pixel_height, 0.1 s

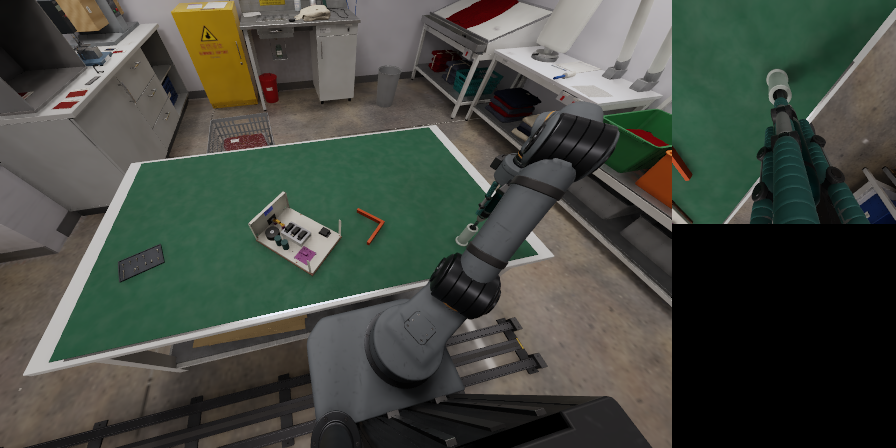R 511 584 490, 0 100 -1, 100 0 -4, 30. Base. Camera 773, 0 80 60, 100 0 0

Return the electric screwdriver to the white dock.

R481215161500500500471 B500500500
